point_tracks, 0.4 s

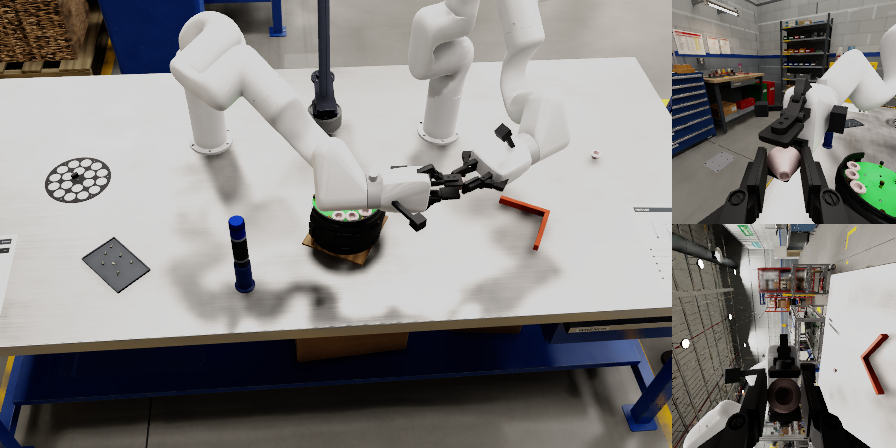R 238 -78 1451, 100 -6 7, -2 65 76, 31. L 277 -96 1468, -84 40 -37, -54 -64 55, 31. Camera 1337, 2 -66 -75
0: (391.6, 189.1, 1.442)
1: (449.7, 177.6, 1.432)
2: (446.3, 194.3, 1.470)
10: (507.1, 157.3, 1.512)
11: (457.5, 170.9, 1.482)
12: (472.9, 185.2, 1.454)

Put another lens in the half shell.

0: (391.6, 189.1, 1.443)
1: (449.1, 180.4, 1.438)
2: (446.7, 191.9, 1.465)
10: (507.1, 157.4, 1.512)
11: (455.7, 169.2, 1.485)
12: (474.7, 186.9, 1.451)
